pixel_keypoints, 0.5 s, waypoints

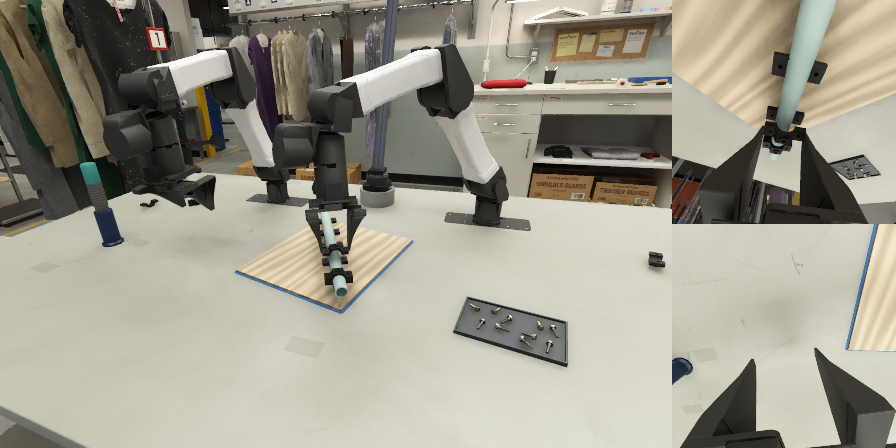R -304 -45 789, 7 88 46, 93 10 -34, 75. L -2 41 679, 8 99 7, 99 -9 8, 49. Camera 381, -4 -91 -41

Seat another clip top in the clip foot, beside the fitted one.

R346388500 L492440509513532508481536509
